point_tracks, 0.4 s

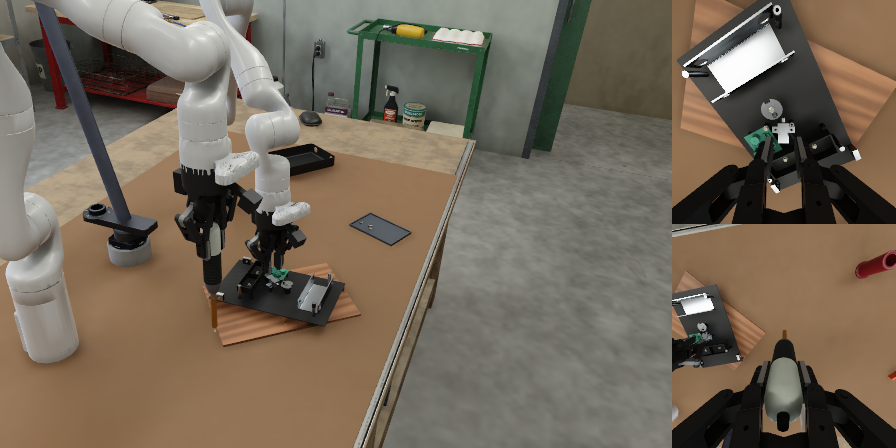R -207 27 946, -5 86 51, -46 44 -78, 30. L -141 83 1271, -6 86 51, -71 32 -62, 24. Camera 829, 6 -86 -51
0: (205.4, 174.2, 0.885)
1: (219.3, 232.8, 0.966)
2: (200.1, 246.8, 0.926)
10: (271.7, 213.5, 1.210)
11: (263.8, 264.0, 1.257)
12: (279.4, 256.7, 1.285)

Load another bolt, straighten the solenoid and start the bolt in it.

0: (205.3, 173.7, 0.884)
1: (217.4, 233.6, 0.961)
2: (202.0, 244.9, 0.930)
10: (272.3, 219.9, 1.218)
11: (264.9, 269.6, 1.266)
12: (279.4, 262.8, 1.292)
